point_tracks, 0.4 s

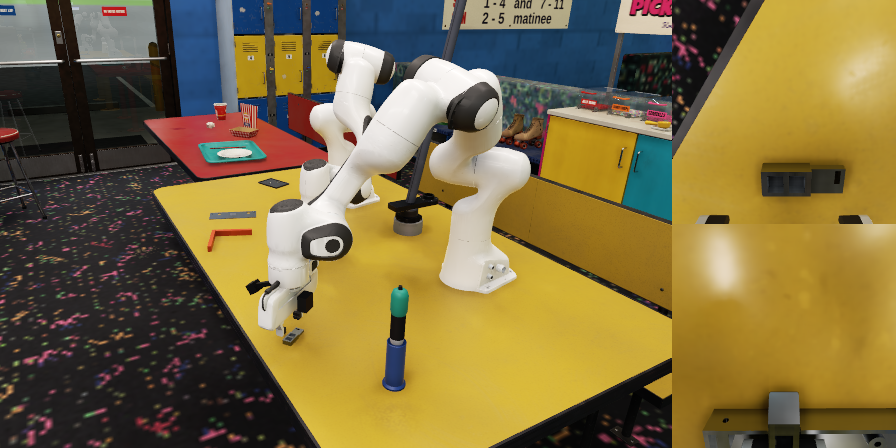R -66 86 1590, -2 92 39, -88 17 -45, 14. L -105 221 1173, -1 92 38, 44 -34 83, 60. Camera 711, 1 -92 -39
0: (313.6, 214.8, 1.544)
1: (318.4, 249.9, 1.598)
2: (308.5, 252.1, 1.583)
10: (287.5, 273.6, 1.127)
11: (297.5, 312.1, 1.206)
12: (279.4, 329.5, 1.139)

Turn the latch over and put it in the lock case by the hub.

0: (313.6, 214.8, 1.544)
1: (320.5, 249.4, 1.601)
2: (306.3, 252.5, 1.579)
10: (287.5, 273.6, 1.127)
11: (297.4, 312.0, 1.206)
12: (279.3, 329.5, 1.139)
